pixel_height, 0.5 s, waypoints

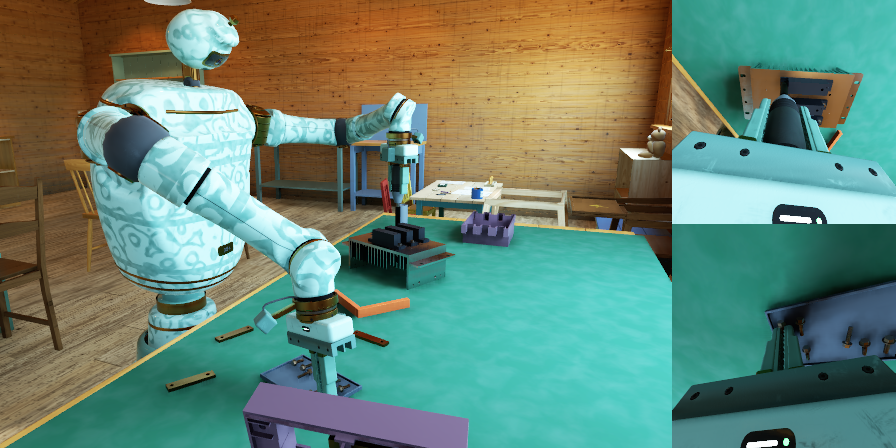R -20 428 680, 11 99 -14, -65 17 74, 4. L 168 222 1338, 0 100 1, 50 0 -87, 37. Base. Camera 445, 0 23 97, 100 1 0

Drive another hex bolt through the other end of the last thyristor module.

R326390017500500500496 L397190216500499501490 B500500500
